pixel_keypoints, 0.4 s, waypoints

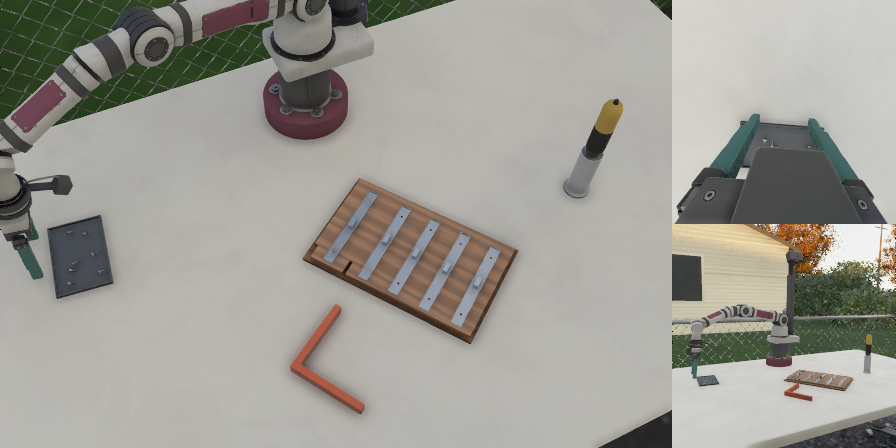R -513 49 1206, -8 58 81, -32 -79 53, 70. Camera 1071, 0 -56 -83

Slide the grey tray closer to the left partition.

R184487511206580511200518510
